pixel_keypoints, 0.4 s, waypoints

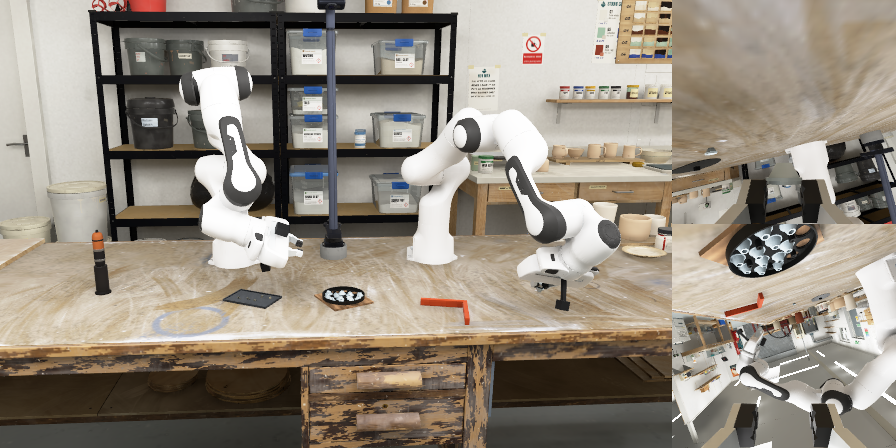R -107 67 1592, 92 30 25, -6 -52 85, 34. L 569 167 1560, -28 52 81, -96 -16 -23, 22. Camera 618, 0 -97 -24

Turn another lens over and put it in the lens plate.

R421515500462543498462525502 L683550513645567508654575508
